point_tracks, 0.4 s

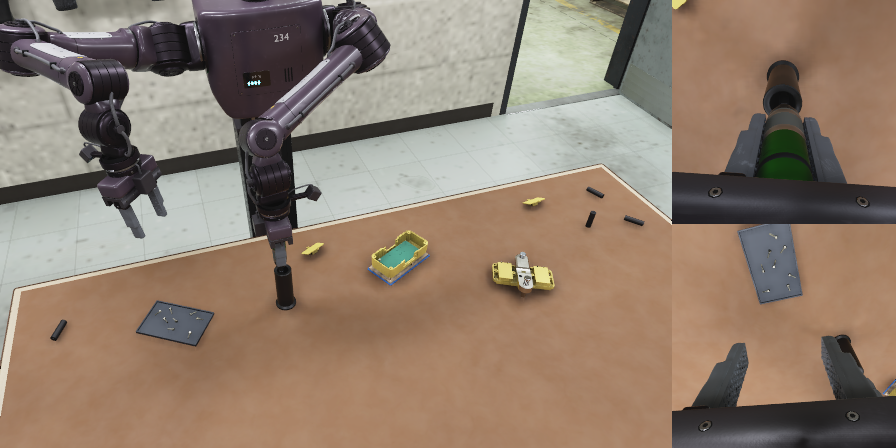R -366 -6 1062, 17 79 59, 38 -61 70, 60. L -124 67 1178, 1 76 65, 30 62 -73, 29. Base. Camera 1736, -1 -76 -65
0: (124.2, 168.2, 0.991)
1: (135.6, 232.6, 1.034)
2: (160.9, 208.1, 1.090)
10: (273.2, 211.2, 1.100)
11: (280.6, 261.5, 1.160)
12: (275.5, 246.5, 1.196)
base: (0.000, 0.000, 0.000)

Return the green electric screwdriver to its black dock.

0: (124.1, 168.0, 0.991)
1: (135.5, 232.5, 1.034)
2: (160.8, 207.9, 1.090)
10: (274.3, 219.7, 1.116)
11: (280.0, 264.3, 1.186)
12: (278.0, 258.2, 1.201)
